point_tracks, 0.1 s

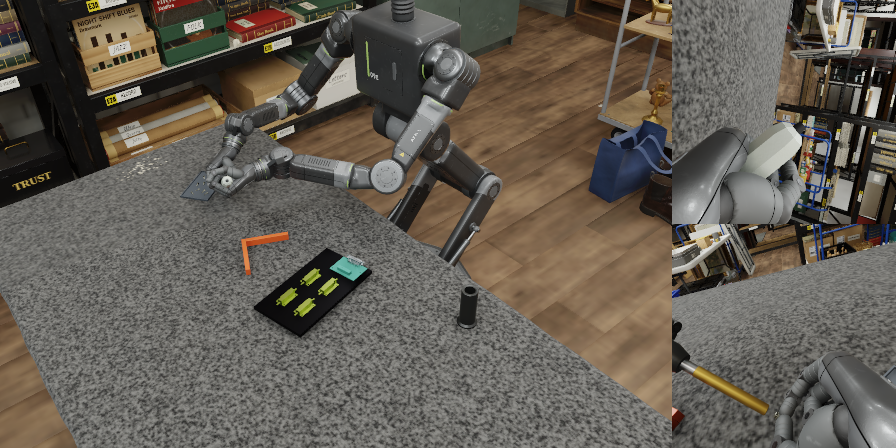R -328 -98 1933, 34 93 -16, -93 30 -19, 0, tips 18 41 105, 19 53 107, 7 45 62, -10 43 56, -22 42 51. L -352 -134 1732, -92 -30 -26, 25 -94 22, 0, tips 35 -64 102, 20 -39 66, 5 -38 67, -9 -34 62, -22 -32 60. Base. Camera 1155, -5 -79 -61
0: (213.0, 153.6, 1.952)
1: (228.5, 189.2, 1.935)
2: (222.0, 191.2, 1.931)
3: (0.018, 0.041, 0.105)
4: (0.019, 0.053, 0.107)
5: (0.007, 0.045, 0.062)
6: (-0.010, 0.043, 0.056)
7: (-0.022, 0.042, 0.051)
10: (246.2, 187.1, 1.763)
11: (204.5, 169.5, 1.734)
12: (202.3, 176.4, 1.730)
13: (0.035, -0.064, 0.102)
14: (0.020, -0.039, 0.066)
15: (0.005, -0.038, 0.067)
16: (-0.009, -0.034, 0.062)
17: (-0.022, -0.032, 0.060)
base: (0.000, 0.000, 0.000)

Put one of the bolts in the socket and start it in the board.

3: (0.020, 0.052, 0.098)
4: (0.021, 0.042, 0.100)
5: (0.007, 0.045, 0.063)
6: (-0.010, 0.042, 0.056)
7: (-0.021, 0.041, 0.051)
10: (246.2, 186.8, 1.762)
11: (204.5, 169.3, 1.734)
12: (202.3, 176.2, 1.730)
13: (0.034, -0.065, 0.102)
14: (0.021, -0.047, 0.059)
15: (0.005, -0.046, 0.058)
16: (-0.010, -0.042, 0.054)
17: (-0.023, -0.041, 0.048)
